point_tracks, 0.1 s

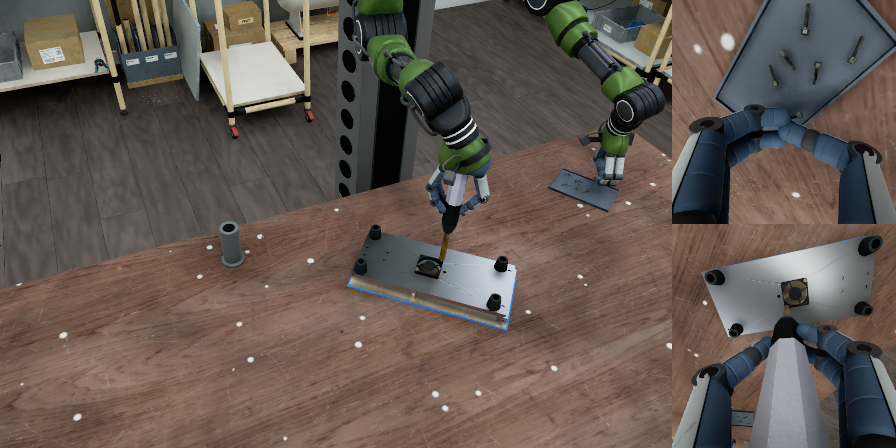R 222 -34 1117, -2 74 67, -91 -29 30, 19, tips 0 -16 145, 12 20 146, -12 18 146. L 647 -100 1455, -2 86 51, 3 -51 86, 0, tips 0 4 128, 12 -3 130, -12 -4 130. Base. Camera 1683, 2 -73 -68
0: (464.4, 152.1, 1.036)
1: (464.1, 207.8, 1.111)
2: (444.1, 202.0, 1.123)
3: (0.000, -0.016, 0.145)
4: (0.012, 0.020, 0.146)
5: (-0.012, 0.018, 0.146)
10: (613.6, 135.7, 1.394)
11: (599.4, 179.8, 1.464)
12: (602.3, 183.6, 1.447)
13: (0.000, 0.004, 0.128)
14: (0.012, -0.003, 0.130)
15: (-0.012, -0.004, 0.130)
base: (0.000, 0.000, 0.000)

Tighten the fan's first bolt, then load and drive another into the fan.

0: (464.0, 153.0, 1.038)
1: (460.0, 207.4, 1.115)
2: (447.6, 203.9, 1.122)
3: (0.000, 0.011, 0.131)
4: (0.012, -0.005, 0.135)
5: (-0.012, -0.005, 0.136)
10: (613.6, 135.6, 1.393)
11: (599.5, 179.8, 1.464)
12: (602.3, 183.5, 1.446)
13: (0.000, 0.003, 0.127)
14: (0.012, -0.002, 0.129)
15: (-0.012, -0.001, 0.129)
